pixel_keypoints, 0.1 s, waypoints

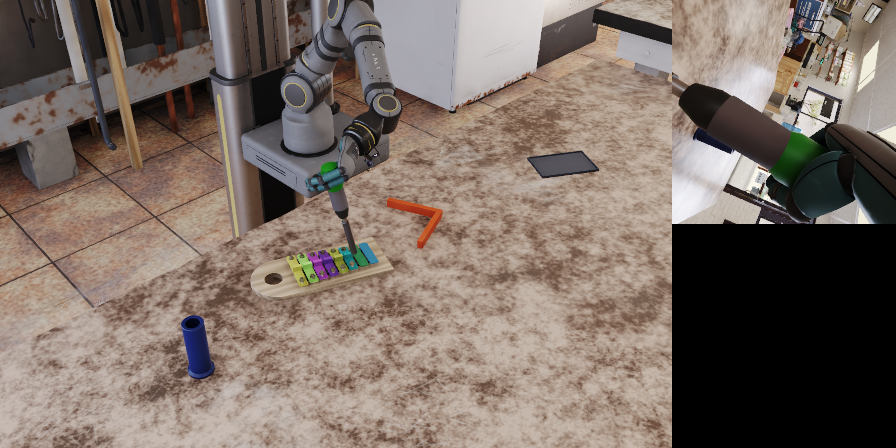R -47 -72 1389, -88 47 8, 16 44 -88, 0, tips 12 36 101, 17 40 103, 4 36 101. Base. Camera 967, -3 -82 -58

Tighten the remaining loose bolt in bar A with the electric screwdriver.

R528400505472442504473448504t507518492i498477486m501499499 B500501500
